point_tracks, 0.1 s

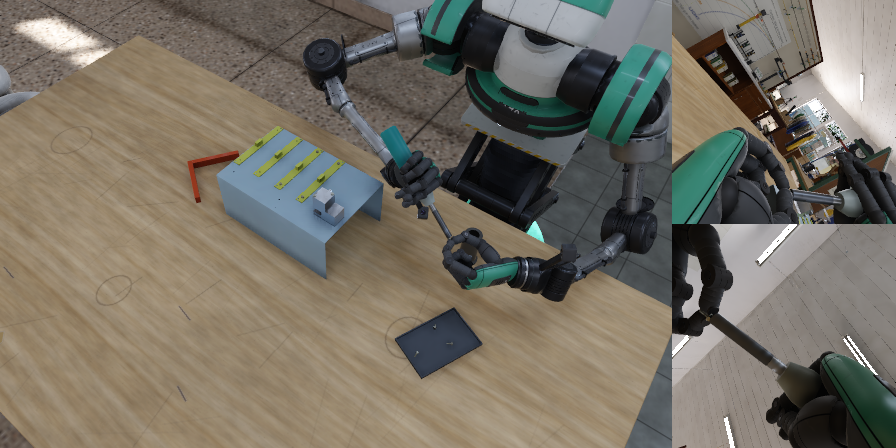R 122 -44 952, -49 44 -75, 73 -27 -63, 0, tips 15 52 120, 23 44 123, 5 36 118, -10 39 72, -22 37 69. L 204 28 1003, -71 -66 25, 69 -57 45, 0, tips 18 -39 106, 20 -52 108, 7 -44 67, -10 -41 60, -21 -41 54. Base. Camera 1013, -1 -62 -78
0: (429.7, 172.0, 1.042)
1: (400.5, 199.2, 0.958)
2: (409.7, 195.8, 0.946)
3: (0.015, 0.052, 0.120)
4: (0.023, 0.044, 0.123)
5: (0.005, 0.036, 0.118)
6: (-0.010, 0.039, 0.072)
7: (-0.022, 0.037, 0.069)
10: (497.2, 283.0, 0.974)
11: (449.3, 235.1, 1.008)
12: (442.8, 241.4, 0.999)
13: (0.018, -0.039, 0.106)
14: (0.020, -0.052, 0.108)
15: (0.007, -0.044, 0.067)
16: (-0.010, -0.041, 0.060)
17: (-0.021, -0.041, 0.054)
base: (0.000, 0.000, 0.000)

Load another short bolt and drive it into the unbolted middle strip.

0: (429.5, 172.4, 1.042)
1: (401.8, 199.1, 0.956)
2: (411.3, 195.7, 0.944)
3: (0.029, 0.075, 0.104)
4: (0.014, 0.021, 0.109)
5: (0.004, 0.032, 0.114)
6: (-0.010, 0.040, 0.066)
7: (-0.021, 0.039, 0.060)
10: (497.2, 282.8, 0.974)
11: (449.4, 234.8, 1.008)
12: (442.9, 241.2, 0.999)
13: (0.018, -0.041, 0.105)
14: (0.020, -0.049, 0.106)
15: (0.006, -0.044, 0.068)
